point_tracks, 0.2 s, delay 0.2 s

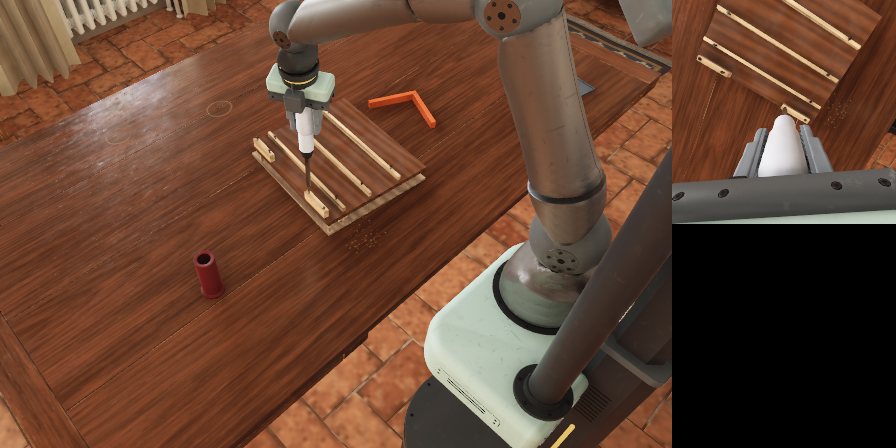R -57 -187 1077, 4 54 84, 95 24 -19, 34. Base. Camera 963, 0 -63 -77
0: (299.0, 75.6, 0.976)
1: (291.2, 120.8, 1.082)
2: (318.4, 126.7, 1.072)
base: (0.000, 0.000, 0.000)

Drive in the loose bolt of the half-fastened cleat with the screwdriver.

0: (298.3, 79.5, 0.981)
1: (293.1, 124.7, 1.087)
2: (315.2, 129.5, 1.078)
